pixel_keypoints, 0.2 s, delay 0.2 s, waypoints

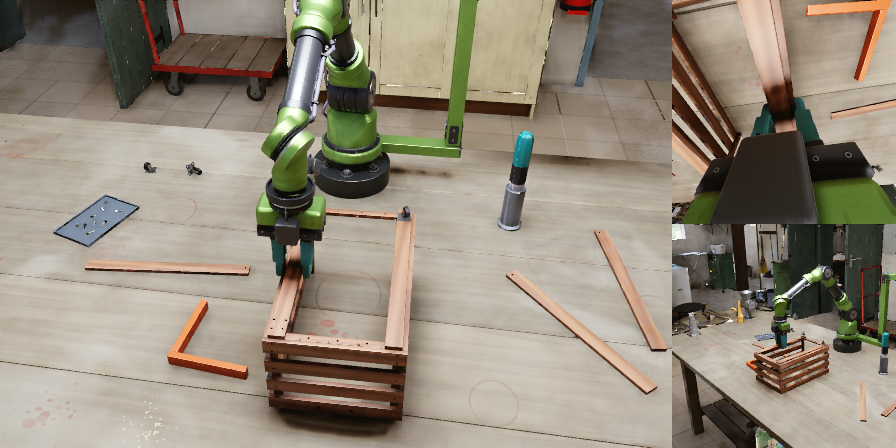R -65 65 1001, 0 79 61, -99 -8 10, 31. Camera 805, -1 -79 -61

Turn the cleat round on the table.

R453479482463572486451574480
